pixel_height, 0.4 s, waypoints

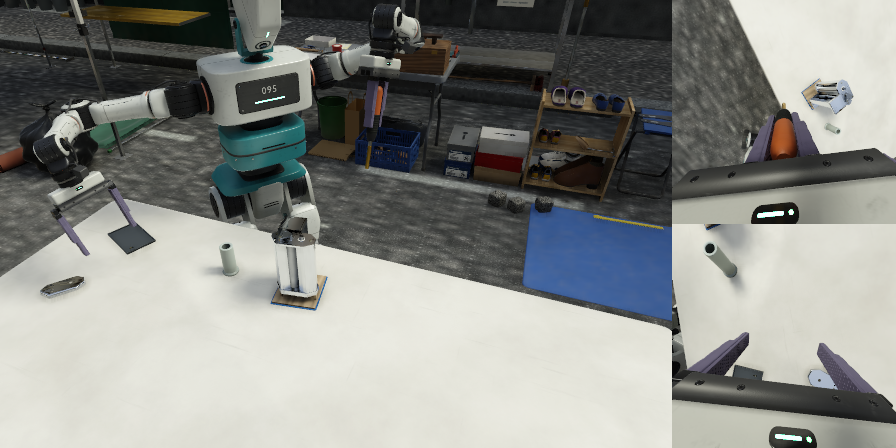R -628 729 991, 30 95 -11, -65 12 -75, 128. L 89 490 1164, -13 96 -27, -60 -29 -74, 29. Base. Camera 887, -1 58 82, 100 2 0

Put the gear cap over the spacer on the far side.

R058258102514529525500 L372121398500500500490 B500500500
